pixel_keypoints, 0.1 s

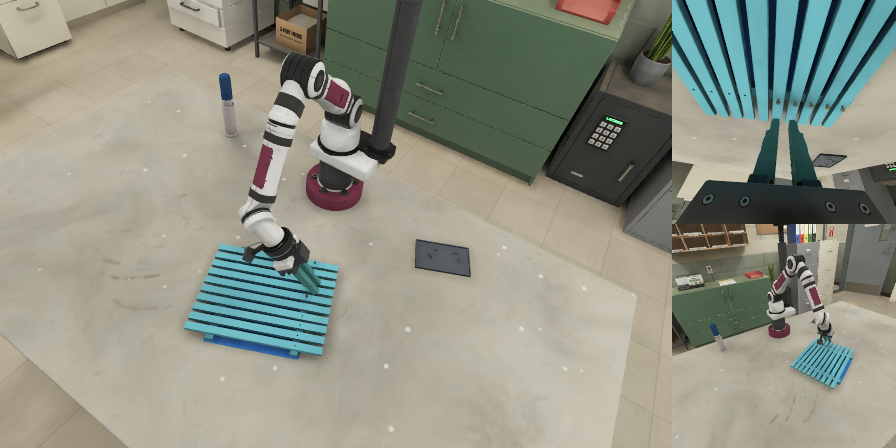R -50 142 985, 44 64 63, 14 -74 66, 13. Camera 902, 9 -65 -75

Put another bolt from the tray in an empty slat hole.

R479542501496595509496575514
